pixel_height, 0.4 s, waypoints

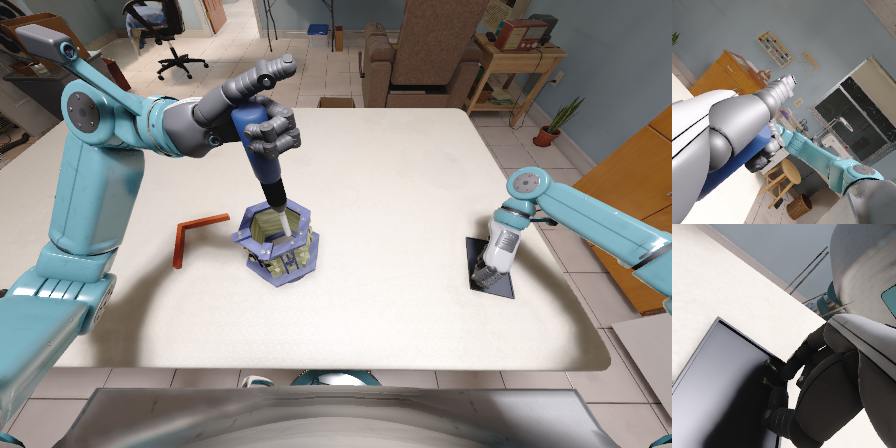R 340 513 211, -10 99 -5, -45 -9 -89, 4, tips 18 34 106, 18 61 108, 7 44 74. L -56 134 171, 63 -1 -78, -78 -3 -63, 0, tips 66 -94 80, 21 -46 80, 5 -45 79. Base. Head 0 55. Camera 524, 0 82 57, 100 0 0

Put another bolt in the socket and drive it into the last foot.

R477273009t500500500i500499500m500500500 L274154390501500500500t498499500i500500496m500499496
